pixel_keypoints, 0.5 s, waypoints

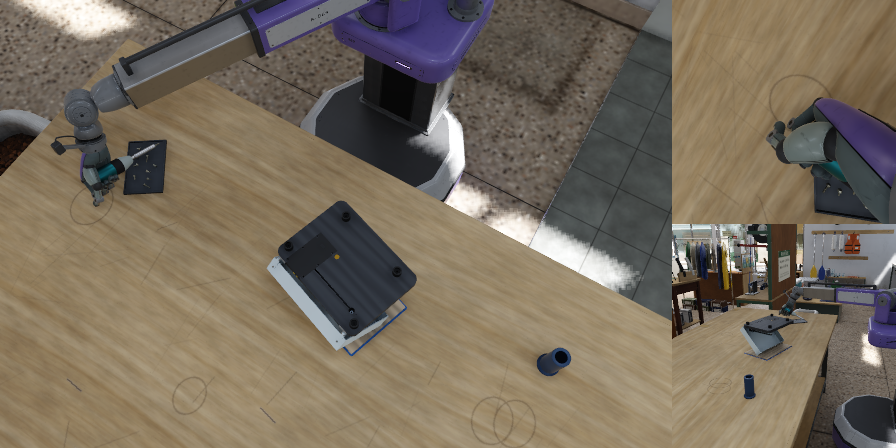R -528 -51 1395, 50 85 20, -63 19 75, 0, tips 37 65 102, 19 32 74, 6 29 74, -8 25 70, -22 29 72. Base. Camera 1300, -2 -39 -92

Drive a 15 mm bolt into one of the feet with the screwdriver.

R249401481281467482278469481t496502499i500500499m500499497r500503481l504499475 B500500500
